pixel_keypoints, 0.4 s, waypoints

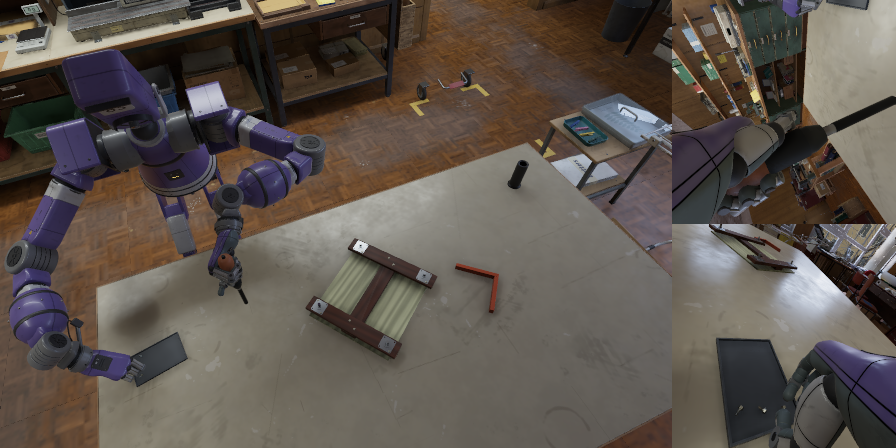R -570 405 1099, 7 52 85, 98 11 -15, 4, tips 18 33 106, 18 61 108, 7 43 74, -10 40 66. L -213 150 919, 68 71 -17, 72 -61 32, 0, tips 65 -96 79, 21 -30 71, 5 -26 64, -11 -25 57. Base. Camera 1119, -5 -61 -79

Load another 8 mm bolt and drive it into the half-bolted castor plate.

R276698506297711505302713506t500501499i500499500m500500499r500500500 L377539499412589500406598500t499499501i500500497m500497496r500498496 B500500500
